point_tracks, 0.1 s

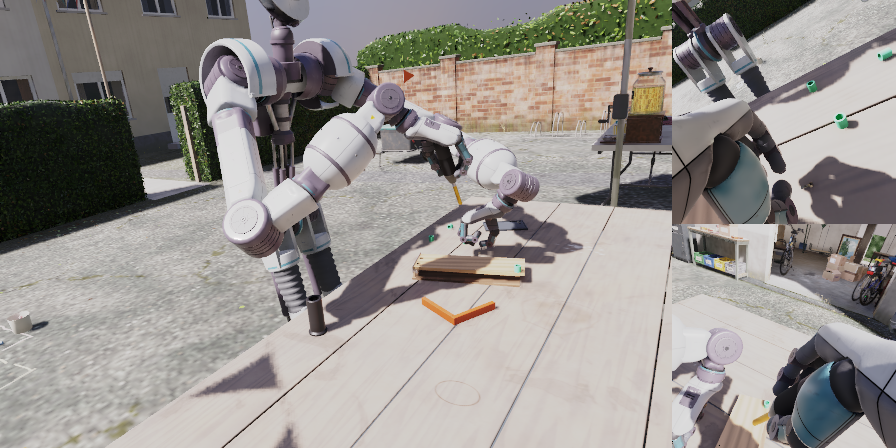R 299 -144 1170, 32 76 56, 87 0 -49, 25, tips 23 36 153, 33 79 153, 8 82 153. L 457 74 1431, 8 92 37, 88 10 -46, 1, tips 24 -43 133, 27 -74 136, 9 -54 93. Base. Camera 1352, -11 -95 -31
0: (439.6, 128.8, 1.103)
1: (439.6, 169.3, 1.181)
2: (456.4, 168.2, 1.160)
3: (0.023, 0.036, 0.153)
4: (0.033, 0.079, 0.153)
5: (0.008, 0.082, 0.153)
10: (477.3, 211.3, 1.387)
11: (479.3, 246.3, 1.426)
12: (472.6, 245.5, 1.436)
13: (0.024, -0.043, 0.133)
14: (0.027, -0.074, 0.136)
15: (0.009, -0.054, 0.093)
base: (0.000, 0.000, 0.000)

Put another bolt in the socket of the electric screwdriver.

0: (439.5, 128.3, 1.103)
1: (442.4, 168.7, 1.177)
2: (453.5, 168.0, 1.163)
3: (0.025, 0.062, 0.144)
4: (0.032, 0.068, 0.150)
5: (0.008, 0.069, 0.147)
10: (477.1, 213.8, 1.390)
11: (479.4, 248.7, 1.429)
12: (472.6, 247.9, 1.439)
13: (0.024, -0.042, 0.133)
15: (0.009, -0.054, 0.092)
